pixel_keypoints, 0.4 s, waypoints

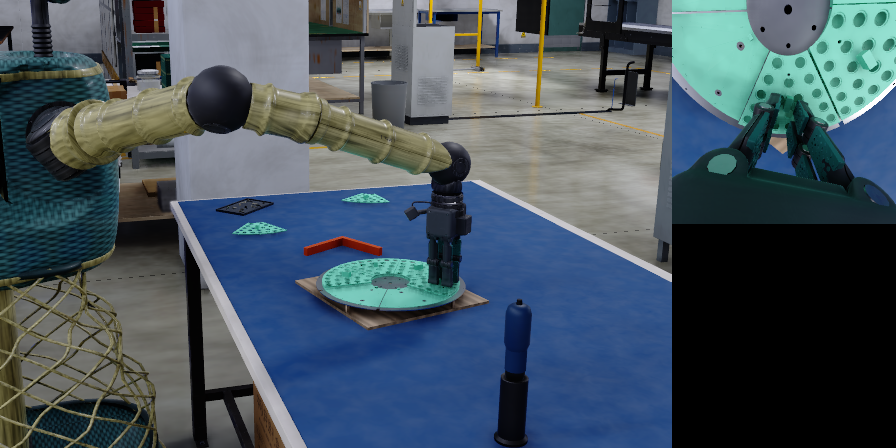R 220 103 1799, -1 96 27, 51 -23 83, 20. Base. Camera 646, 0 -96 -27

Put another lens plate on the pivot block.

R608487500601576498611567501 B500500500
